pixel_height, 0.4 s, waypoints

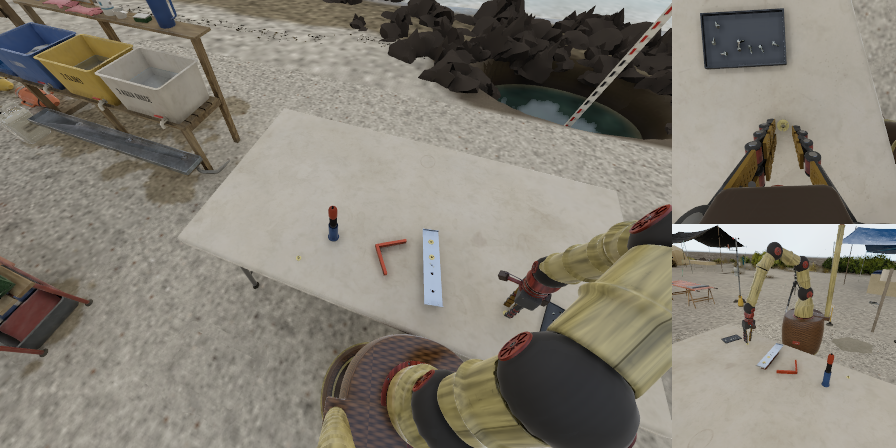R 603 901 215, 14 98 -11, -59 0 -81, 26. Base. Camera 948, 0 85 53, 100 0 0

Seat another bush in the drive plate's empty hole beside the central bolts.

R506310022500501499499 B500500500
